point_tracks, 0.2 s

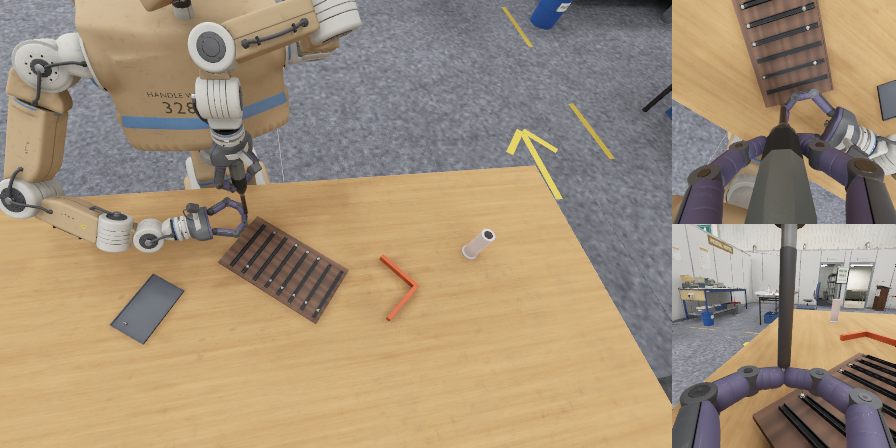R -232 -26 889, 92 -23 32, 35 84 -41, 0, tips 0 -7 129, 0 6 130. L -219 -94 764, -11 49 86, -68 60 -43, 23, tips 0 19 145, 0 -21 146. Base. Camera 1637, 12 -49 -86
0: (198.9, 223.5, 0.851)
1: (245.8, 209.9, 0.893)
2: (247.6, 216.2, 0.885)
3: (0.000, -0.007, 0.129)
4: (0.000, 0.006, 0.130)
10: (230.0, 145.0, 0.660)
11: (230.6, 186.8, 0.755)
12: (245.7, 176.5, 0.773)
13: (0.000, 0.019, 0.145)
14: (0.000, -0.021, 0.146)
base: (0.000, 0.000, 0.000)

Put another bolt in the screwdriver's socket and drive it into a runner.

0: (198.7, 223.6, 0.851)
1: (245.6, 210.0, 0.893)
2: (247.4, 216.3, 0.885)
3: (0.000, -0.010, 0.129)
4: (0.000, 0.008, 0.130)
10: (230.1, 144.8, 0.660)
11: (233.3, 184.9, 0.757)
12: (243.3, 178.2, 0.769)
13: (0.000, -0.004, 0.135)
14: (0.000, 0.013, 0.130)
